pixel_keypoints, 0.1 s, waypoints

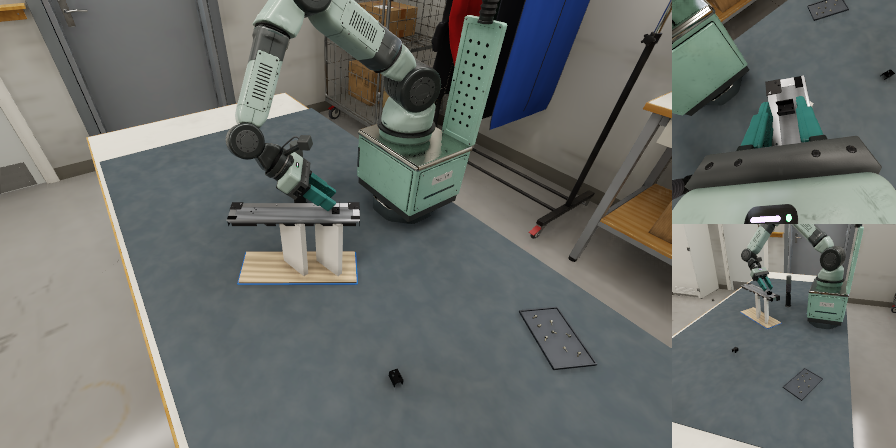R -17 -60 844, 76 49 42, 0 65 -76, 35. Camera 1482, 0 -76 -65

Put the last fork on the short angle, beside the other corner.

R442415434484458446485476438
